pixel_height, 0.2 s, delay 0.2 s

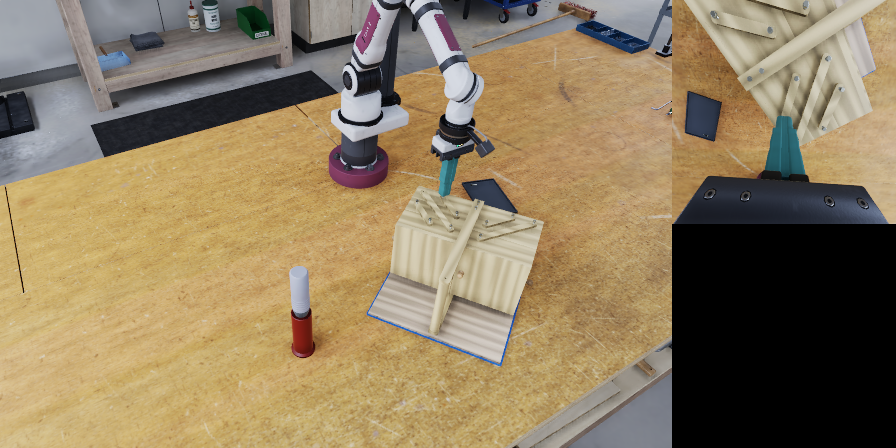R 242 693 883, 0 100 0, -89 0 -46, 0. Camera 880, 1 67 74, 100 -1 0

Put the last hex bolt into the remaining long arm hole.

R453179200488461505500
